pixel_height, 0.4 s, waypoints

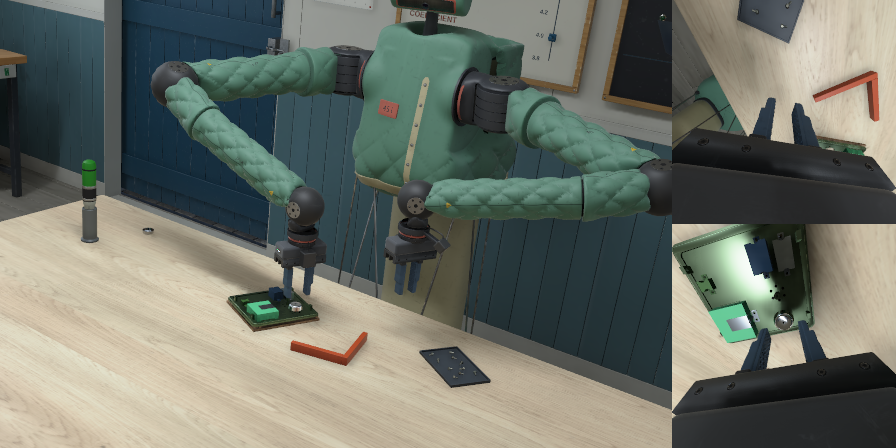R -13 827 1753, -1 100 0, 87 1 49, 39. L 229 768 1693, 0 100 0, -87 0 -49, 24. Base. Camera 898, 3 35 94, 100 -9 0

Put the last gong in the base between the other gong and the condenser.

R256265076500503500505 L405286130 B500500500
